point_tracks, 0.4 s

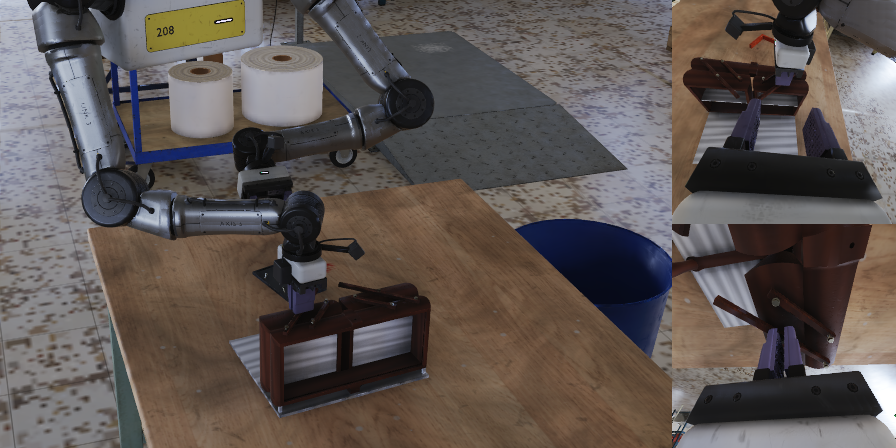R -62 142 1873, -2 89 46, 47 42 -78, 6. L -114 -16 1966, 31 73 -61, -94 14 -31, 54. Base. Camera 1174, 2 -89 -46
0: (300.9, 243.4, 1.817)
1: (297.1, 298.7, 1.883)
2: (303.5, 305.7, 1.862)
10: (257.5, 169.6, 2.039)
11: (255.4, 217.1, 1.955)
12: (293.2, 211.6, 1.977)
base: (0.000, 0.000, 0.000)

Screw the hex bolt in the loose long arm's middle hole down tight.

0: (300.7, 243.3, 1.817)
1: (291.7, 298.2, 1.884)
2: (309.4, 305.9, 1.862)
10: (257.6, 169.6, 2.039)
11: (255.5, 217.1, 1.955)
12: (293.3, 211.6, 1.977)
